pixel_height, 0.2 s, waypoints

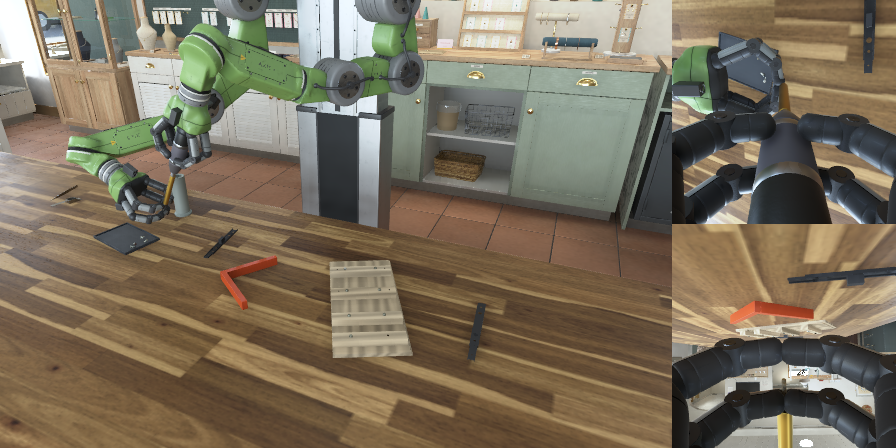R -408 487 1013, 79 48 -38, 43 0 90, 0, tips 18 -7 129, 18 6 129, -18 7 129, -18 -7 129. L -347 342 982, -41 89 18, 80 45 -39, 12, tips 19 15 130, 18 -13 130, -18 -11 130, -18 14 131. Base. Camera 589, -1 46 89, 100 1 0

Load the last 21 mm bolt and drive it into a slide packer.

R164212104500500500500t500502499i500497498m500497499r500504498 L176157248500500500488t499495497i502508495m502505497r502491495 B500500500
